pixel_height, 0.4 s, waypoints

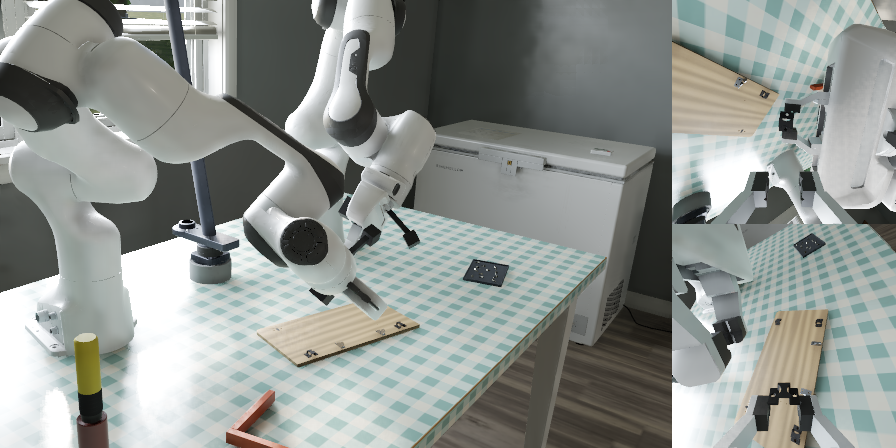R 41 482 1115, 25 56 79, 75 40 -53, 23. L 51 427 1161, -45 80 -40, -18 -52 -83, 25. Camera 635, 2 31 95, 100 -5 0

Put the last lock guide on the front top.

R337271168511490483495 L349249203498501501500
